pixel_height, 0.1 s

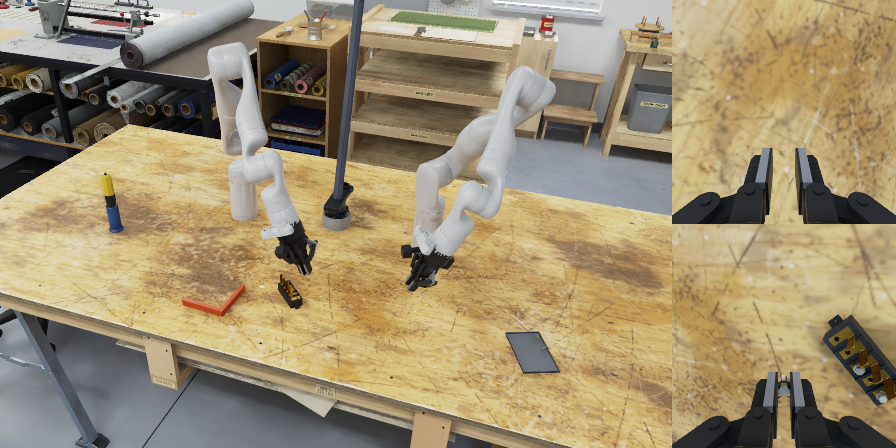R -60 943 1299, 35 93 -11, -90 36 25, 8. L 239 943 1243, -40 91 13, -16 -21 96, 16. Camera 1078, 2 53 85, 100 -3 0

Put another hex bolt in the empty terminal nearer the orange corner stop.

R302267130490464510492 L431286124503487491500
